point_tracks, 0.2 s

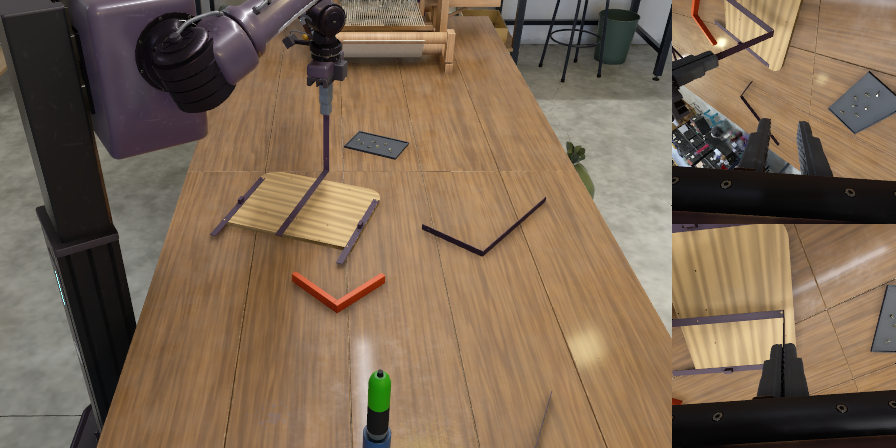R -22 -260 1581, 0 82 57, 34 -53 78, 1. L -26 -410 1723, 36 93 -10, 11 6 99, 25. Base. Camera 1655, 0 -82 -57
0: (324.8, 56.3, 1.513)
1: (323.4, 109.3, 1.573)
2: (326.7, 105.6, 1.589)
10: (307.1, 11.5, 1.735)
11: (325.5, 58.2, 1.745)
12: (323.2, 52.7, 1.700)
base: (0.000, 0.000, 0.000)

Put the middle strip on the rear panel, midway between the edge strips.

0: (321.9, 61.9, 1.525)
1: (320.6, 114.3, 1.585)
2: (323.8, 110.7, 1.600)
10: (307.2, 11.5, 1.735)
11: (325.6, 58.3, 1.745)
12: (323.3, 52.7, 1.700)
